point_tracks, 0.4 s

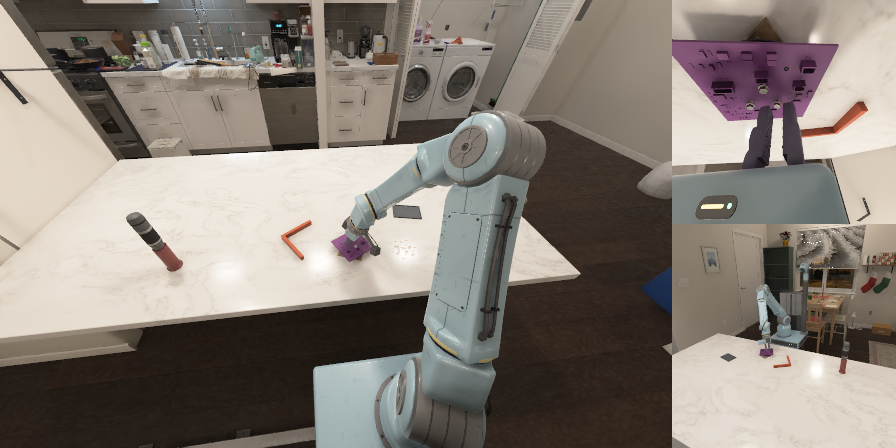R 42 60 775, -27 56 78, -62 52 -59, 13. Base. Camera 1398, 0 -71 -70
0: (359.8, 220.8, 0.681)
1: (350.0, 237.9, 0.785)
2: (344.4, 243.4, 0.766)
base: (0.000, 0.000, 0.000)

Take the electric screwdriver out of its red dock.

0: (360.4, 217.6, 0.672)
1: (350.5, 235.4, 0.776)
2: (344.8, 240.9, 0.757)
